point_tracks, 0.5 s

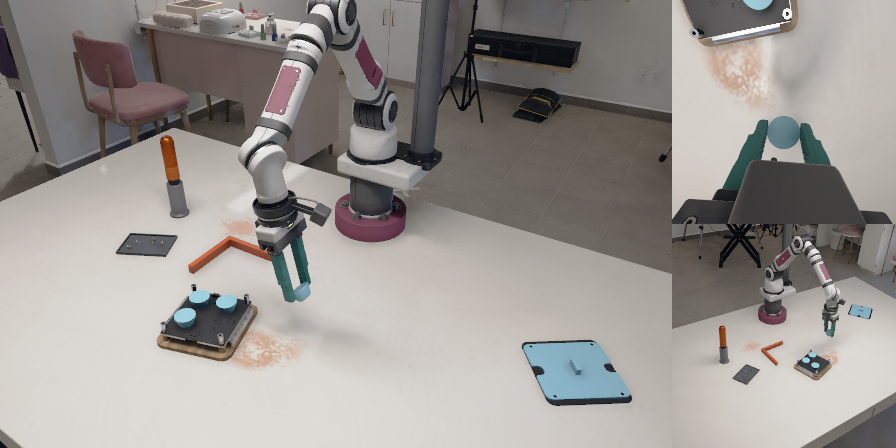R -67 107 924, 17 85 50, 51 -51 69, 37. Camera 1455, 0 -85 -53
0: (280.3, 226.3, 0.864)
1: (286.5, 295.4, 0.904)
2: (305.0, 276.0, 0.943)

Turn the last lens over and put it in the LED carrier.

0: (254.6, 235.6, 0.836)
1: (242.7, 295.3, 0.899)
2: (264.6, 279.0, 0.931)
